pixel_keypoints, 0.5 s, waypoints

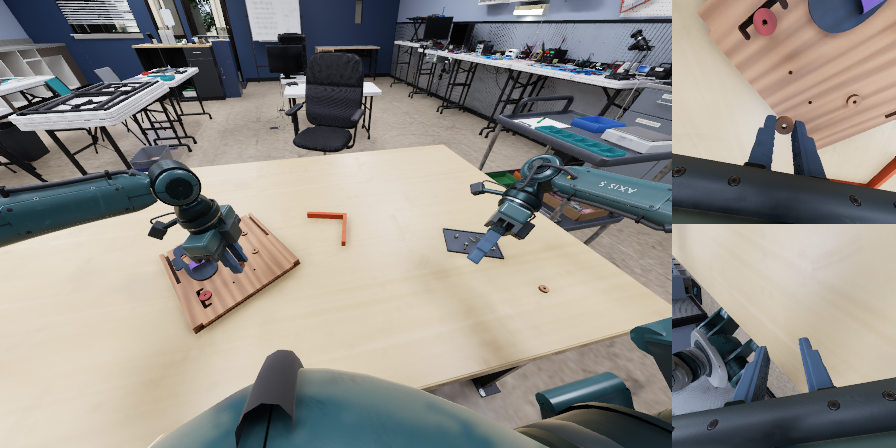R 302 71 487, -54 82 19, 46 10 88, 34. L -213 85 490, 19 72 66, 6 -69 73, 19. Base. Head -12 42. Camera 488, 0 -75 -67

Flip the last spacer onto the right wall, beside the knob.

R714487448675562528677551510 L374521574396569549392580578 B500500500
